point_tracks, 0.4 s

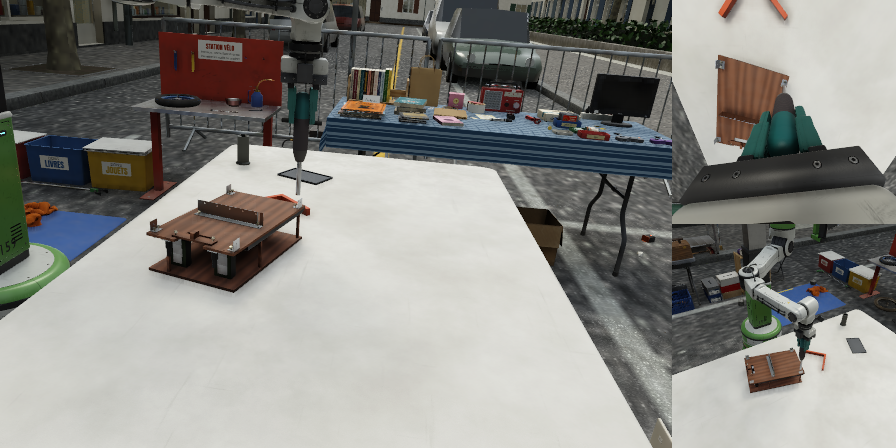R -73 -227 1178, -7 93 37, 99 3 11, 32. Base. Camera 1266, 7 -93 -36
0: (303.6, 58.0, 1.135)
1: (288.4, 115.8, 1.175)
2: (313.0, 117.1, 1.181)
base: (0.000, 0.000, 0.000)

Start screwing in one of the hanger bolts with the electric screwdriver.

0: (308.6, 59.0, 1.133)
1: (298.8, 116.7, 1.178)
2: (308.2, 117.5, 1.181)
